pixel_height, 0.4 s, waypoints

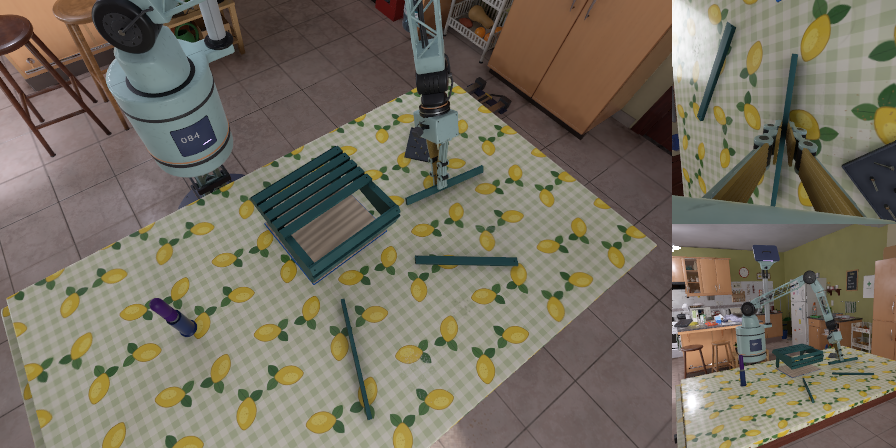R 351 1015 748, 22 88 -43, -39 48 79, 10. Base. Camera 1050, 0 87 50, 100 0 0

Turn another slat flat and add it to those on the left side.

R438179036492500497515 B500500500
